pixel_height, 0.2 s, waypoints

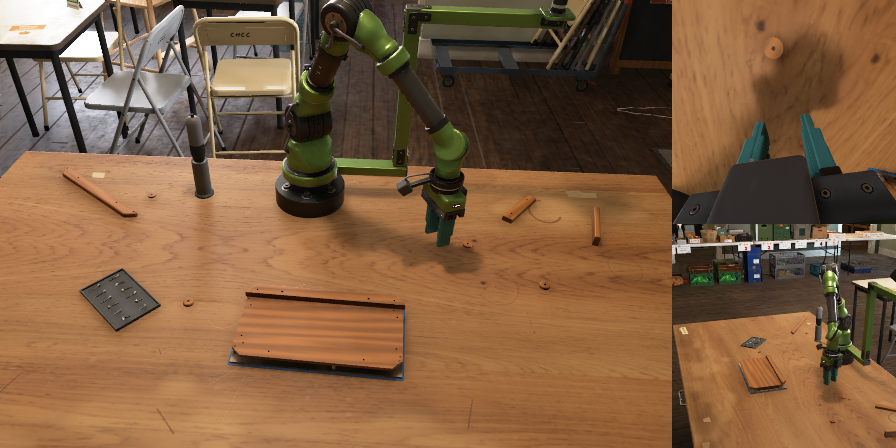R 227 776 964, -1 100 0, 36 0 -93, 38. Camera 830, 1 61 79, 100 -1 0

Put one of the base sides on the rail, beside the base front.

R455226051501490500500
